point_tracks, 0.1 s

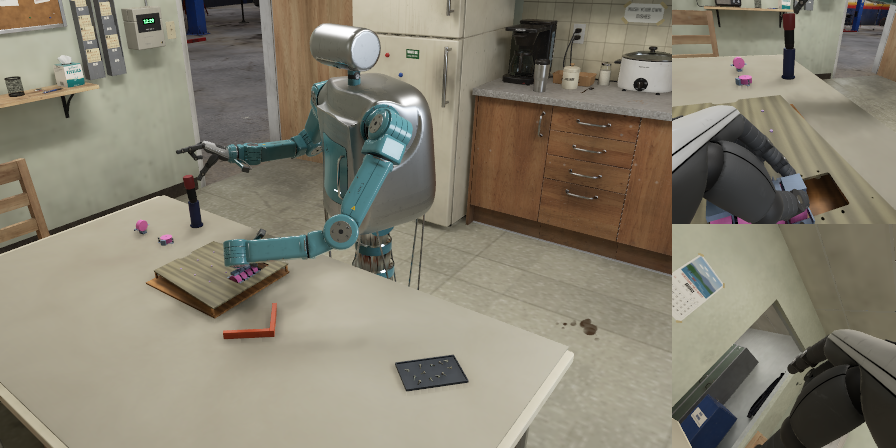R -499 -203 1961, -80 59 -8, -47 -71 -52, 72, tips 15 -13 123, 15 105 124, 6 44 74. L -259 117 1729, 41 41 81, 80 26 -54, 6, tips 16 -31 124, 16 -60 126, 6 -44 66. Base. Camera 899, -3 -90 -43
0: (217.6, 143.3, 1.970)
1: (196.9, 173.8, 1.985)
2: (180.5, 153.2, 1.937)
3: (0.015, -0.013, 0.123)
4: (0.015, 0.105, 0.124)
5: (0.006, 0.044, 0.074)
10: (226.6, 246.7, 1.632)
11: (252.1, 263.2, 1.723)
12: (246.0, 260.6, 1.736)
13: (0.016, -0.031, 0.124)
14: (0.016, -0.060, 0.126)
15: (0.006, -0.044, 0.066)
base: (0.000, 0.000, 0.000)

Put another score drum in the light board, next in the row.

4: (0.016, 0.106, 0.124)
5: (0.007, 0.044, 0.074)
10: (226.3, 247.0, 1.633)
11: (251.2, 263.1, 1.725)
12: (246.4, 261.1, 1.735)
13: (0.016, -0.035, 0.123)
14: (0.016, -0.056, 0.124)
